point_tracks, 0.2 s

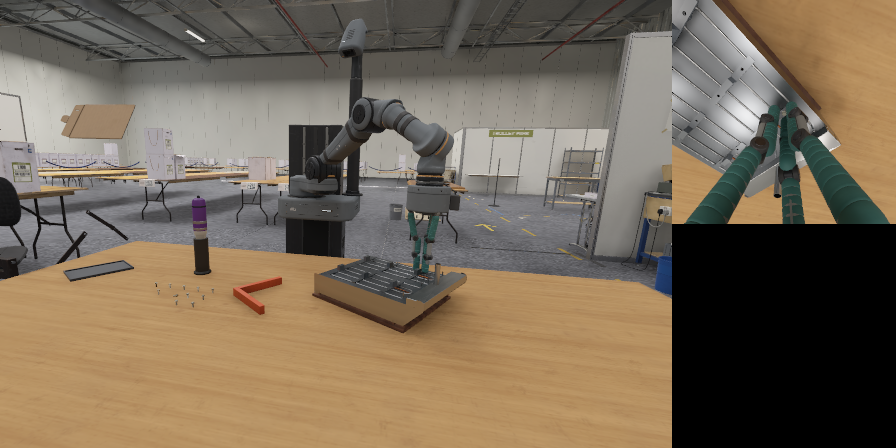R 215 104 795, -4 99 16, 67 -10 74, 12. Base. Camera 1086, 2 -98 -19
0: (425.4, 217.1, 0.775)
1: (418.2, 266.0, 0.783)
2: (424.2, 263.5, 0.807)
base: (0.000, 0.000, 0.000)

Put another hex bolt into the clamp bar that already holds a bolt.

0: (425.7, 213.9, 0.774)
1: (416.3, 263.7, 0.774)
2: (426.4, 259.7, 0.814)
